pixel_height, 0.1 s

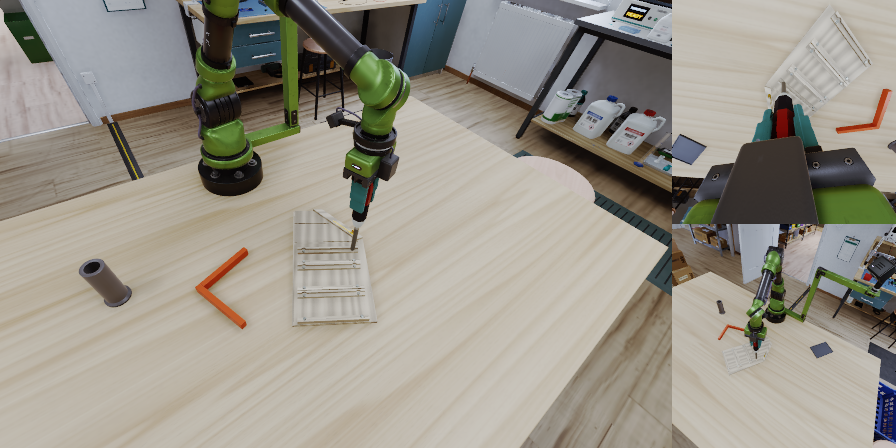R 83 406 432, 0 100 0, -56 0 -83, 28. Camera 584, 6 74 67, 100 -8 0

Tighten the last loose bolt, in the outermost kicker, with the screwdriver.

R361200174501500500472
